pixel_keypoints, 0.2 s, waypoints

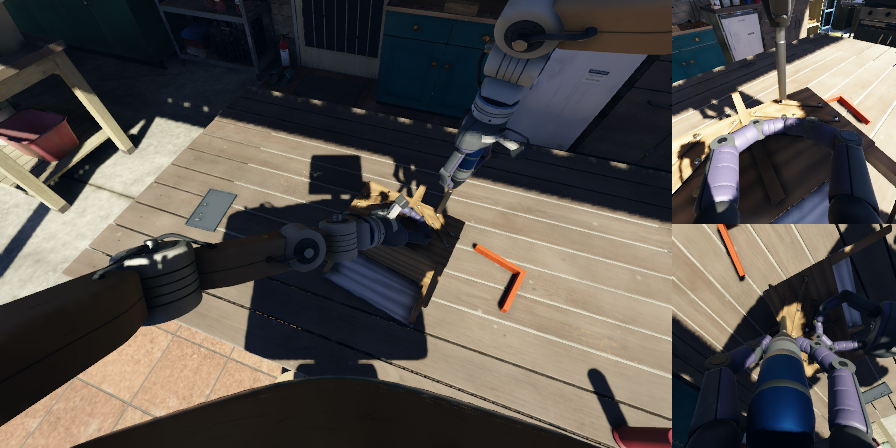R 243 -90 564, 0 57 82, -87 41 -28, 22, tips 0 -21 145, 0 18 146. L 192 -11 629, 80 -16 58, 50 71 -49, 0, tips 0 7 130, 0 -6 131. Base. Head 0 55. Camera 685, 0 -57 -82

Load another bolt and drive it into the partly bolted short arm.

R645356500625428496614436503t500522490i500471486 L547505500t500497498i500505497 B500500500
